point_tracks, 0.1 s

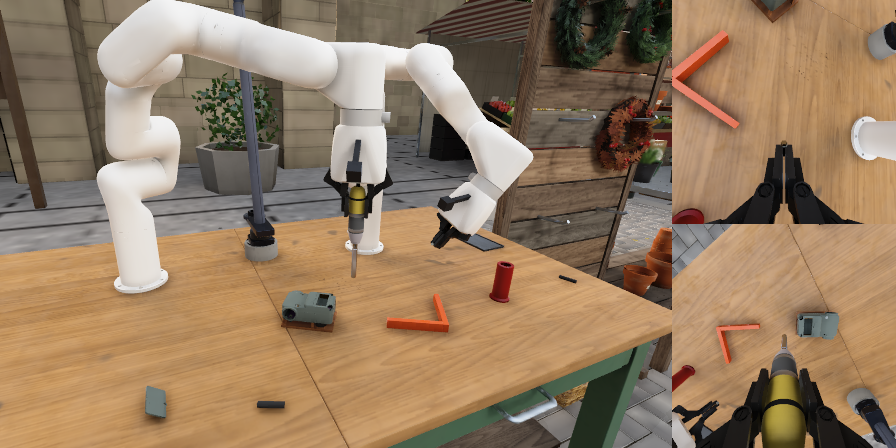R 41 -39 722, -2 94 34, -99 -7 12, 31. L 265 37 932, -57 76 30, -47 -61 64, 2. Camera 480, 3 -94 -33
0: (358.9, 140.3, 0.681)
1: (369.3, 203.7, 0.719)
2: (343.0, 202.0, 0.725)
10: (473.0, 200.5, 0.896)
11: (437.5, 235.0, 0.939)
12: (443.2, 240.5, 0.925)

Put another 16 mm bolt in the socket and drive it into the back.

0: (358.9, 139.9, 0.681)
1: (361.4, 202.8, 0.720)
2: (350.8, 202.2, 0.723)
10: (470.4, 212.4, 0.859)
11: (428.6, 242.7, 0.901)
12: (432.3, 248.1, 0.886)
